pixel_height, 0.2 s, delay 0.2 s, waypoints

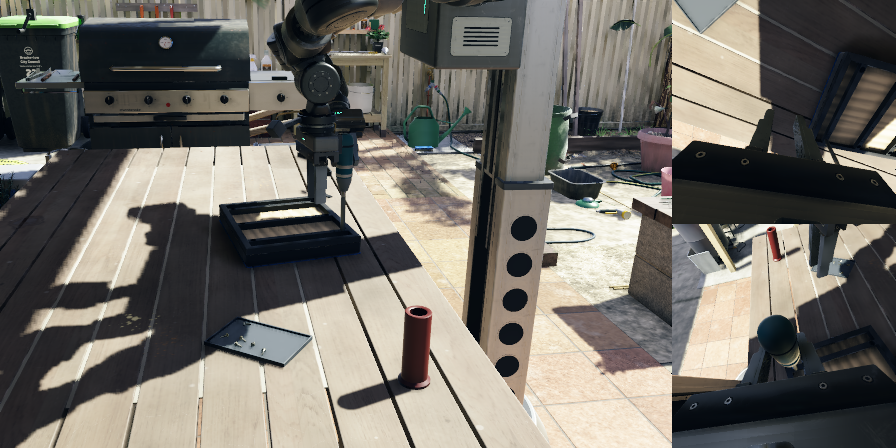R 24 340 1339, 16 64 -75, -98 0 -21, 36. L -31 362 1160, 0 100 0, -35 0 94, 28. Base. Camera 543, 1 34 94, 100 -2 0

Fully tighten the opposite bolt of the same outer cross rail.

R344158204500501500464 L316193181499501501500 B500500499
